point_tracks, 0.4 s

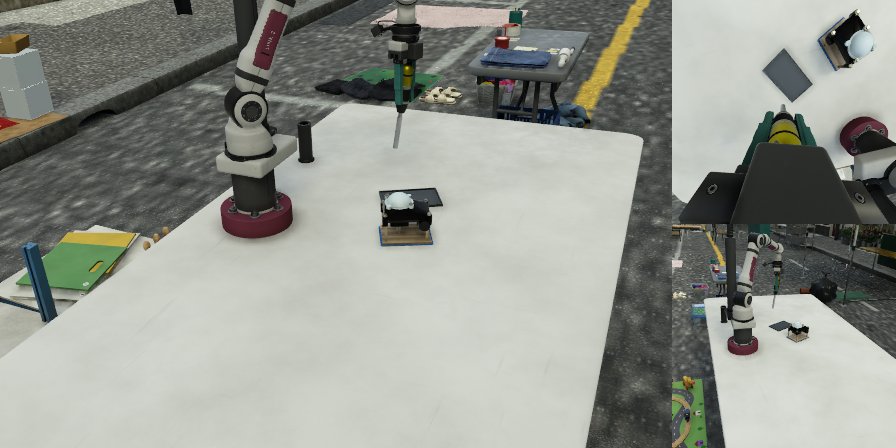R 165 -304 1664, 2 91 41, -70 31 -65, 30. Camera 1535, -4 -88 -47
0: (404.5, 46.6, 1.615)
1: (409.9, 95.2, 1.680)
2: (396.8, 99.1, 1.648)

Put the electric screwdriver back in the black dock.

0: (388.9, 34.0, 1.697)
1: (389.5, 82.5, 1.748)
2: (383.0, 83.1, 1.737)
